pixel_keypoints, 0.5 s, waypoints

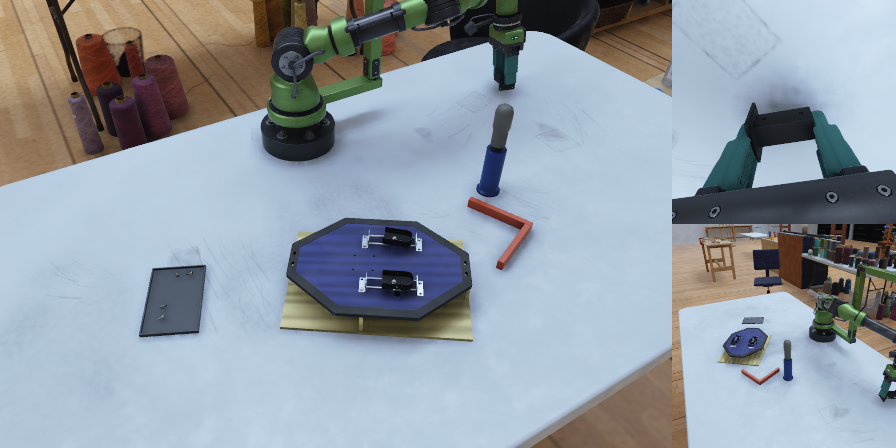R 434 -383 1475, 13 82 55, -20 -52 83, 54. Camera 768, -1 -73 -68

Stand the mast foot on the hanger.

R665242421678317436654307425
